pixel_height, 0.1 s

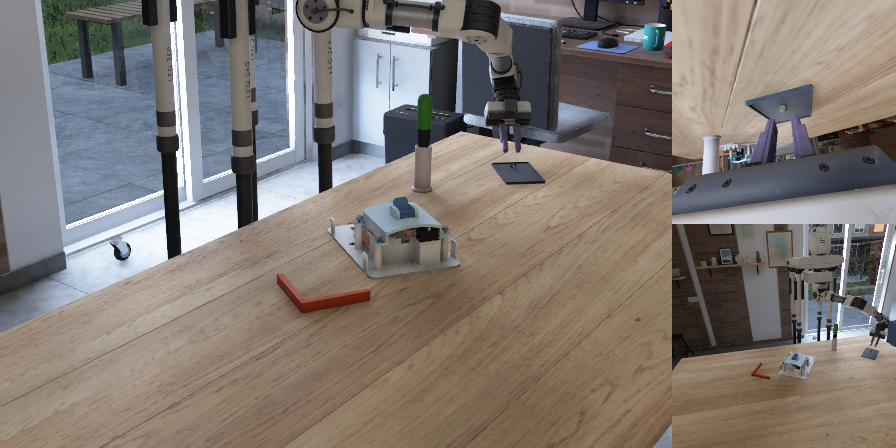R 441 730 2330, 2 67 -74, 100 0 3, 20. Base. Camera 779, 0 37 93, 100 0 0

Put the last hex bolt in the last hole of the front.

R511147047 B500500500
